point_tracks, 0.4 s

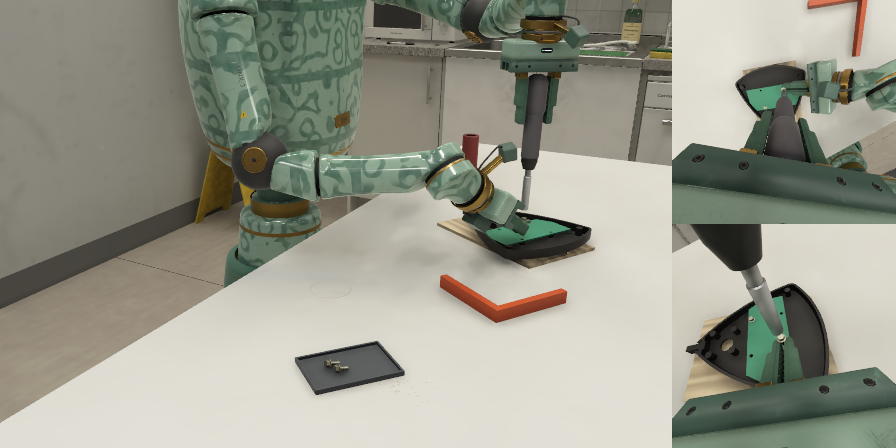R 313 4 1175, 70 41 59, 51 30 -81, 4. L 322 -176 1115, 0 94 35, -99 4 -12, 35. Base. Camera 455, 0 -94 -34
0: (477.3, 195.3, 1.104)
1: (512.4, 223.4, 1.184)
2: (522.4, 227.5, 1.165)
10: (540.5, 39.0, 1.074)
11: (516.5, 115.3, 1.112)
12: (548.6, 114.5, 1.119)
base: (0.000, 0.000, 0.000)

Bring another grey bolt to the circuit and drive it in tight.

0: (477.0, 194.5, 1.103)
1: (512.8, 222.9, 1.182)
2: (521.4, 226.5, 1.166)
10: (540.5, 46.5, 1.079)
11: (519.7, 122.1, 1.118)
12: (545.5, 121.5, 1.124)
